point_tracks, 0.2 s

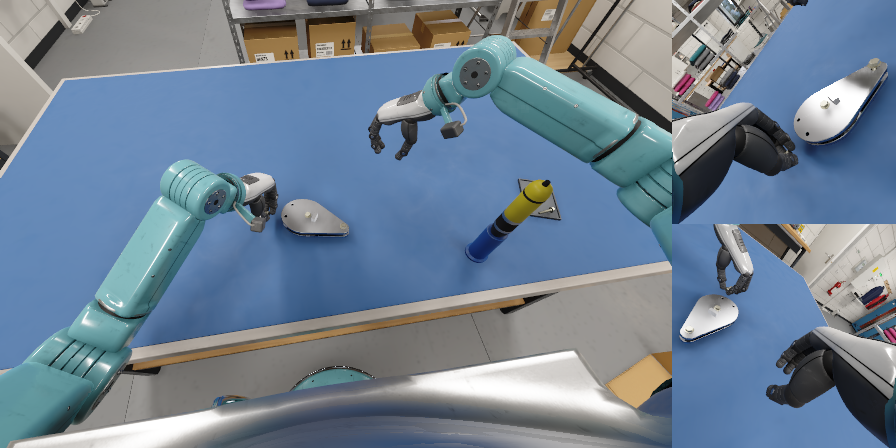R 113 -156 572, 0 53 85, -86 -44 27, 30, tips 15 24 124, 21 69 126, 4 69 126. L -152 -26 600, 0 53 85, -31 81 -50, 5, tips 15 -36 124, 21 -55 126, 4 -56 126. Base. Head -8 58. Camera 1295, 0 -53 -85
0: (400.0, 97.1, 0.470)
1: (399.1, 153.7, 0.565)
2: (377.7, 145.0, 0.579)
3: (0.015, 0.024, 0.124)
4: (0.021, 0.069, 0.126)
5: (0.004, 0.069, 0.126)
10: (253.0, 174.7, 0.498)
11: (264.5, 215.7, 0.594)
12: (269.3, 207.0, 0.606)
13: (0.015, -0.036, 0.124)
14: (0.021, -0.055, 0.126)
15: (0.004, -0.056, 0.126)
base: (0.000, 0.000, 0.000)
head: (-0.141, 1.013)

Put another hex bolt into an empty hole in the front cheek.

0: (399.9, 97.2, 0.470)
1: (399.0, 153.7, 0.565)
2: (377.5, 145.0, 0.579)
10: (250.7, 170.2, 0.488)
11: (263.3, 211.8, 0.585)
12: (267.3, 204.7, 0.595)
13: (0.015, -0.040, 0.123)
14: (0.020, -0.053, 0.125)
15: (0.004, -0.053, 0.125)
